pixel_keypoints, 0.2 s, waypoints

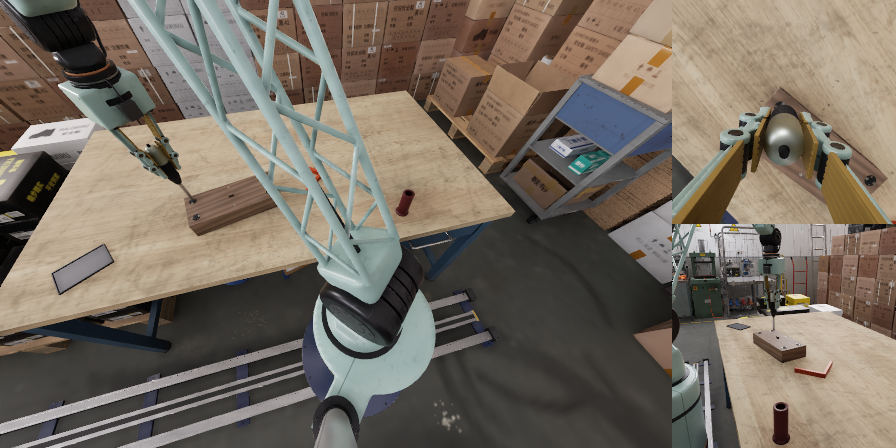R -511 -174 672, -3 55 83, 51 -71 49, 35. Base. Camera 668, 0 -57 -82

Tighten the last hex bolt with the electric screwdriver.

R304355505325416506337404498 B500500500
